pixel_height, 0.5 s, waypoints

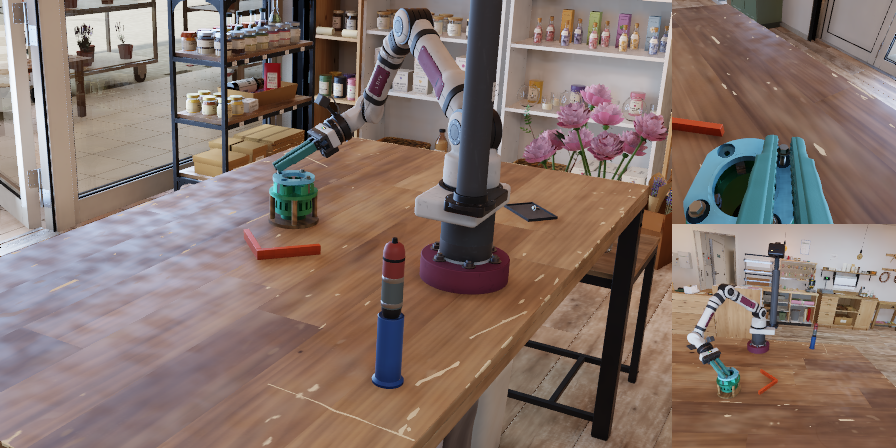R -110 541 1926, -81 47 -35, -38 2 92, 11. Camera 665, 1 33 94, 100 -3 0

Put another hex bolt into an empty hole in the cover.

R279165122500500500489
